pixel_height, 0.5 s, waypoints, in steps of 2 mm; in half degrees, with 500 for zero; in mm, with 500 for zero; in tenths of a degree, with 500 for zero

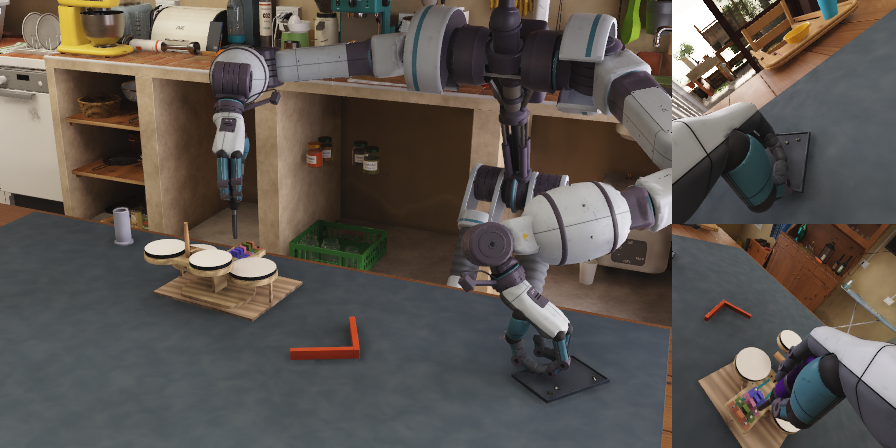R -224 571 1656, 0 100 1, -10 1 -100, 25, tips 22 36 153, 34 81 154, 9 82 154. L 369 773 1227, 2 100 -3, -86 3 51, 0, tips 24 -50 133, 28 -66 135, 9 -54 84. Base. Camera 1547, 0 37 93, 100 0 0

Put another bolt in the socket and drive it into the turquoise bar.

R234188488500501500485t501526491i498489497m499484493 L527366392506517494500t501499500i500502499m500500501 B500500500
